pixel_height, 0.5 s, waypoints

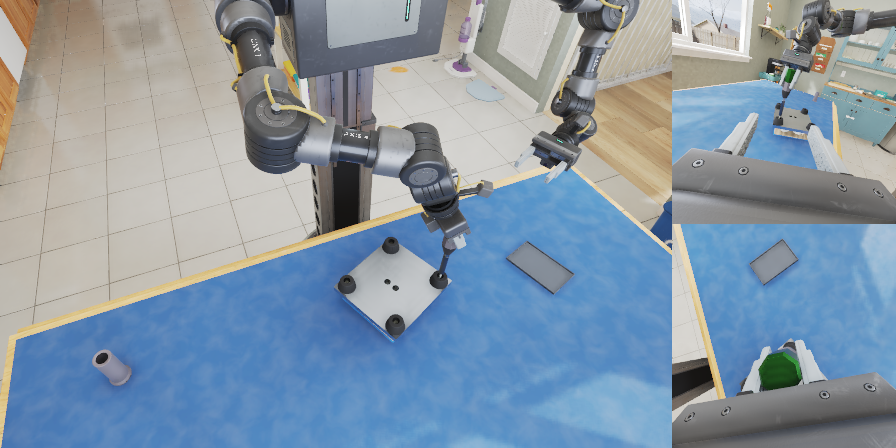R 243 692 562, 41 90 11, 27 0 -96, 32. L 474 688 766, -73 6 -68, -68 0 73, 70. Base. Camera 929, -2 75 66, 100 2 0

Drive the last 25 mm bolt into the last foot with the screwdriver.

R455233242500500500468 L533169241500500500500 B500500501
